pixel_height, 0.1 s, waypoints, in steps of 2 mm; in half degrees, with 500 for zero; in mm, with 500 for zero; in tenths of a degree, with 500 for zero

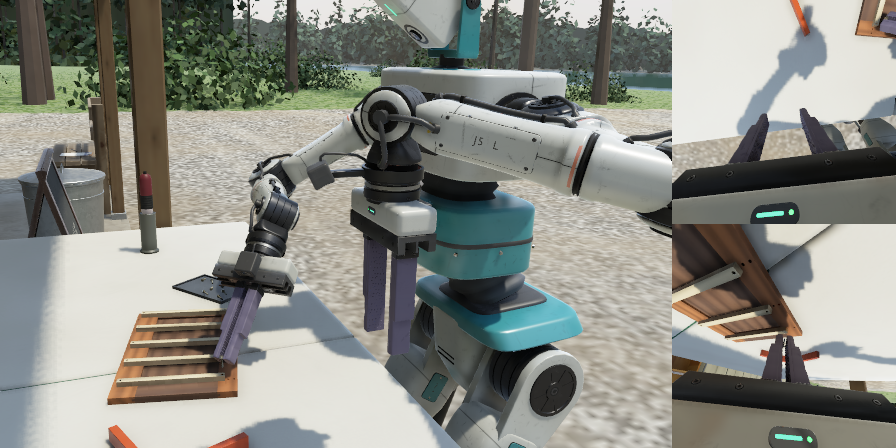R -161 450 880, -25 71 -66, 93 0 -36, 6. L 67 319 690, 0 100 0, -37 0 93, 56. Base. Camera 1257, 1 26 97, 100 -2 0

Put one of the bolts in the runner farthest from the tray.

R225356401501500503494 L384330469500500500500 B500500500
